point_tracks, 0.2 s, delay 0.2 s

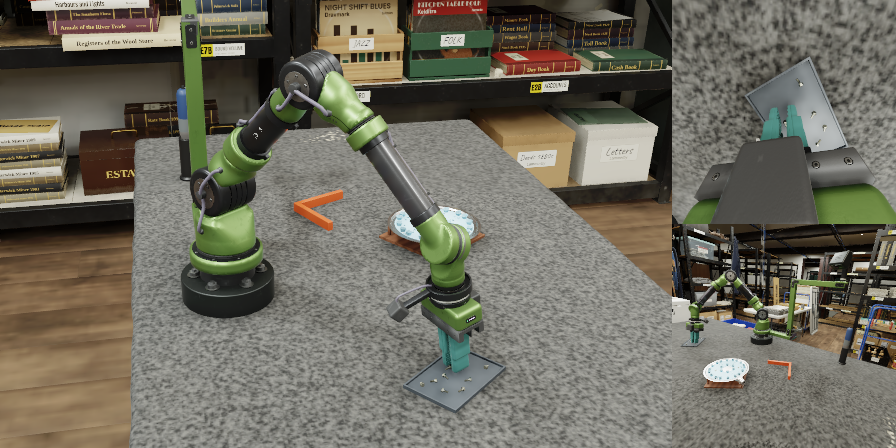R 190 215 1313, 14 85 50, 51 37 -77, 12. Camera 1534, 1 -90 -43
0: (449.1, 297.1, 1.253)
1: (448.3, 353.0, 1.326)
2: (461.0, 363.1, 1.301)

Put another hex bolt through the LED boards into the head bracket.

0: (449.1, 297.1, 1.253)
1: (449.7, 354.0, 1.323)
2: (459.6, 362.0, 1.303)
